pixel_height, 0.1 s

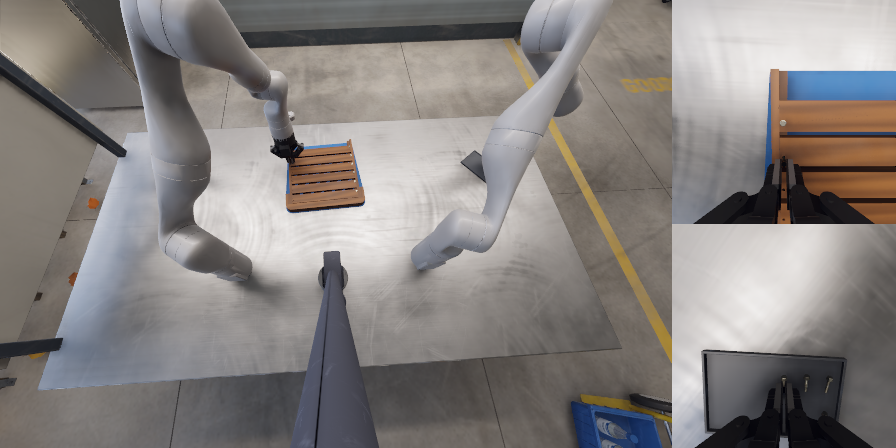R 630 770 564, 0 100 0, 69 0 -73, 2. L -181 736 565, 0 100 0, 99 0 11, 5. Camera 800, 0 93 36, 100 0 0

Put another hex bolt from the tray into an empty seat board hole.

R492159054500500500499 L290158061500500500495
